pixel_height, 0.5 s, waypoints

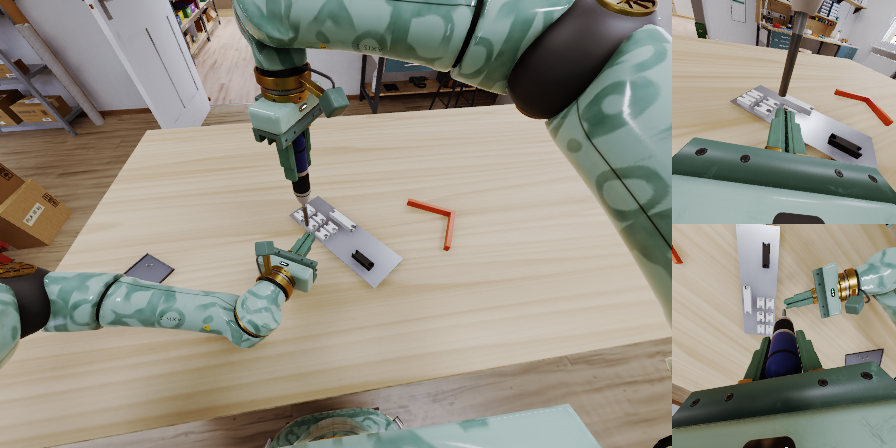R -65 259 337, 0 100 1, -45 1 -89, 33. L -63 448 319, 35 22 91, 93 0 -36, 2. Base. Camera 520, 0 78 63, 100 0 0

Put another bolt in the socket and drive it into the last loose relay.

R297165262500500500490 L307238071502500499498 B500500500
